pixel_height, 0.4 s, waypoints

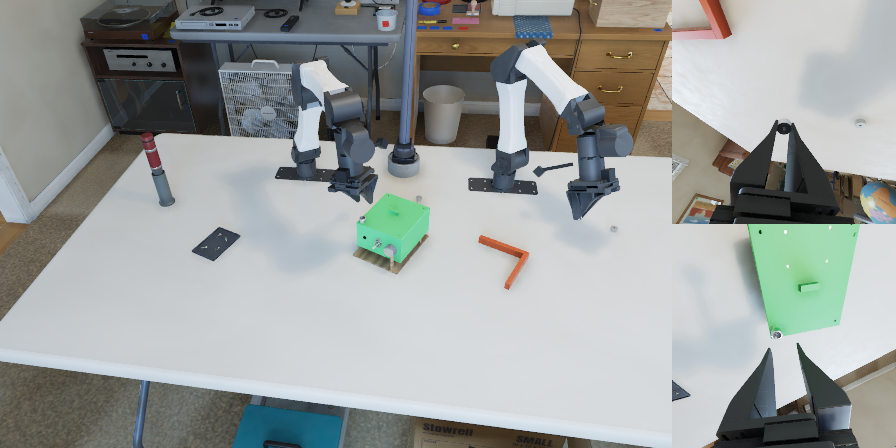R 28 812 1075, 8 98 -20, 86 -17 -48, 32. L 558 879 1061, 11 87 -48, 78 22 59, 17. Camera 979, -3 64 77, 100 5 0

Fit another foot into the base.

R366186200523511450500 L546218116483509504498
